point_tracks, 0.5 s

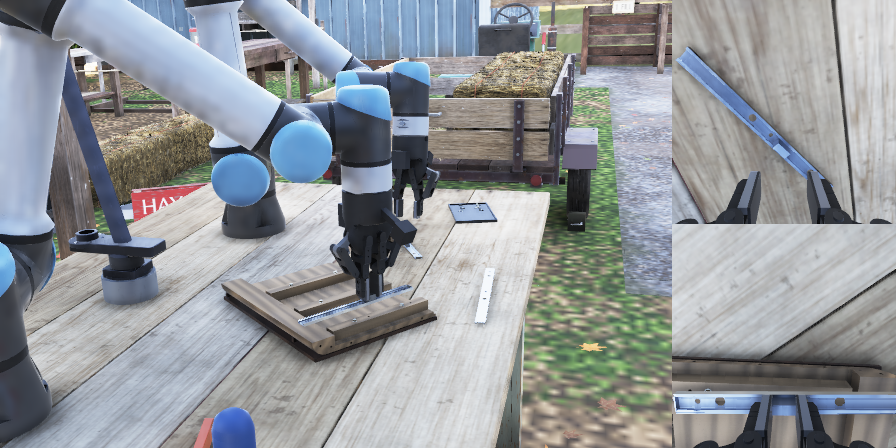R 52 89 1145, 4 96 29, -80 20 -56, 17. L 153 -38 1575, -1 99 15, 86 9 -51, 34. Camera 524, -5 -95 -30
0: (366.4, 206.0, 1.111)
1: (377.8, 278.1, 1.156)
2: (359.3, 284.0, 1.135)
10: (408.9, 148.4, 1.556)
11: (419.1, 206.2, 1.561)
12: (396.0, 204.3, 1.589)

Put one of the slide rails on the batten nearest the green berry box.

0: (375.9, 209.1, 1.132)
1: (383.1, 280.9, 1.172)
2: (372.9, 284.0, 1.162)
10: (406.1, 158.5, 1.542)
11: (412.3, 217.4, 1.549)
12: (400.3, 211.7, 1.598)
